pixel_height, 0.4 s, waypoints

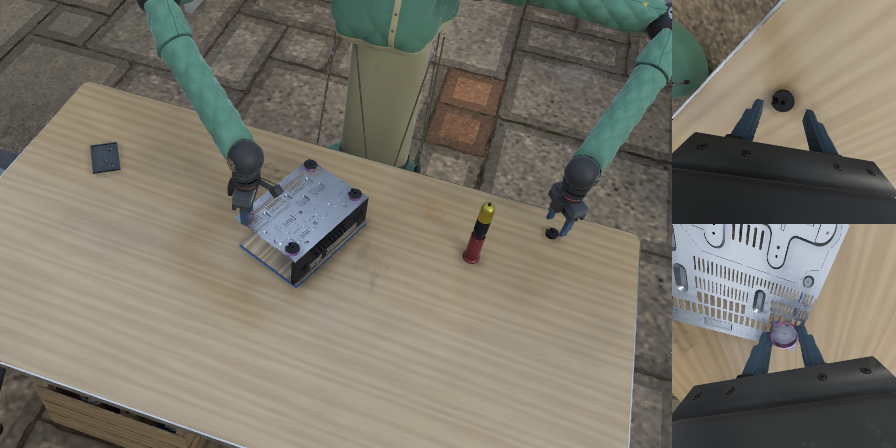R -129 1433 1211, -1 100 2, -16 1 -99, 36. L 733 1502 1287, 0 100 0, 36 0 -93, 56. Base. Camera 1554, 6 77 64, 100 -7 0

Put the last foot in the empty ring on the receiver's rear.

R246213121500500500520 L553230019499498501493 B500500500
